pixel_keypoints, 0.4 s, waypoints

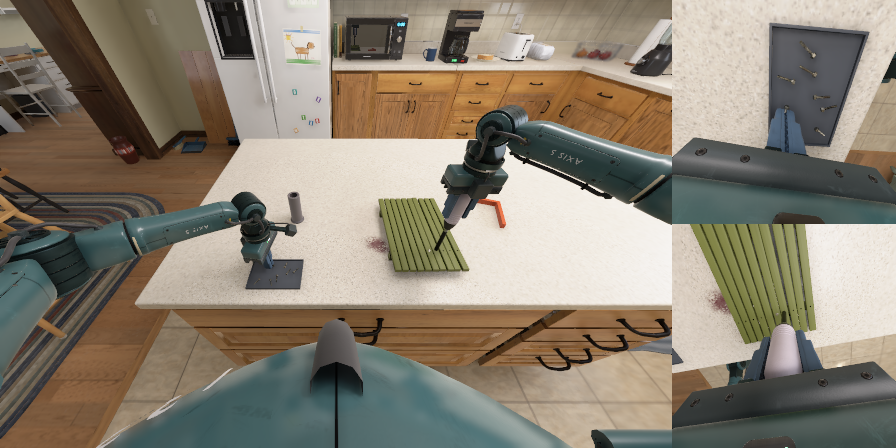R 292 -28 548, -1 70 71, 100 0 1, 33. L -196 114 648, 0 71 70, -16 69 -70, 2. Base. Head 0 45. Camera 553, 0 -71 -71

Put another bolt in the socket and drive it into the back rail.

R640419503614482502621482502 L422515502432560506433554497 E499500
